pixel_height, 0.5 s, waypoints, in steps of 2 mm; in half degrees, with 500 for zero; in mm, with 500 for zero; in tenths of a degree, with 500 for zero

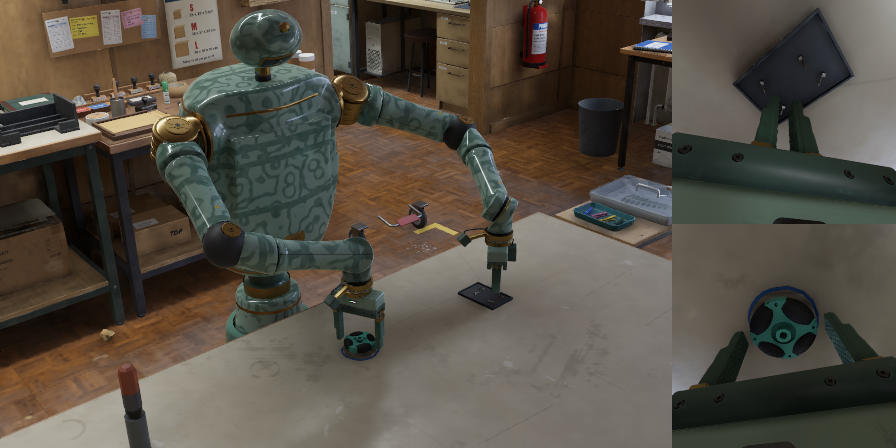R 8 1005 1587, 1 100 0, -88 1 48, 88. L 352 1001 1797, -1 100 0, 19 0 98, 13. Base. Camera 1797, -2 41 91, 100 4 0

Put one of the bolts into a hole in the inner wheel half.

R358331405500504500500 L486275411501459500500 B500500500
